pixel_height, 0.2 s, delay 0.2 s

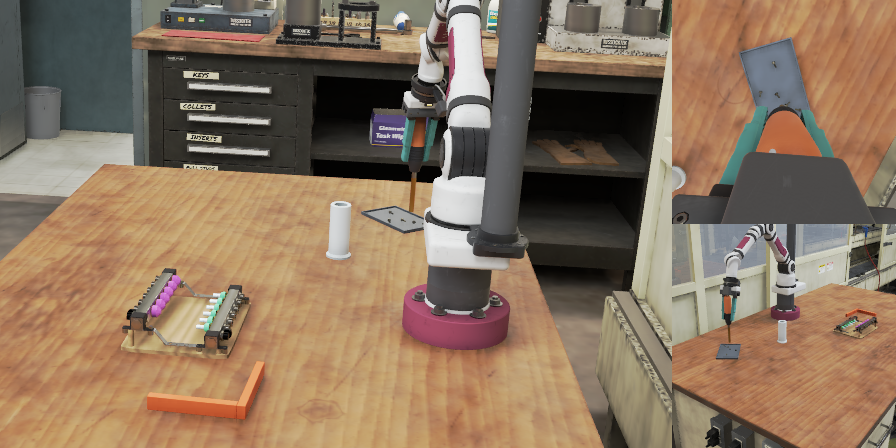R 188 499 1982, -7 96 27, 97 0 25, 32. Camera 652, 1 31 95, 100 -5 0

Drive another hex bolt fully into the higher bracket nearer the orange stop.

R419154153500552500468
